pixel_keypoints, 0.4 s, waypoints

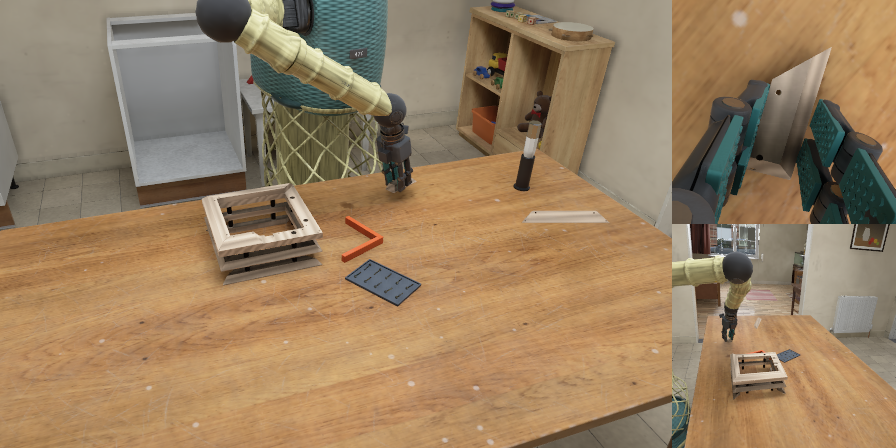R 177 -126 1608, 17 72 67, 70 39 -60, 32. Base. Camera 816, 1 -84 -54

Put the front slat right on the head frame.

R521376423524427425534437425 B500500500
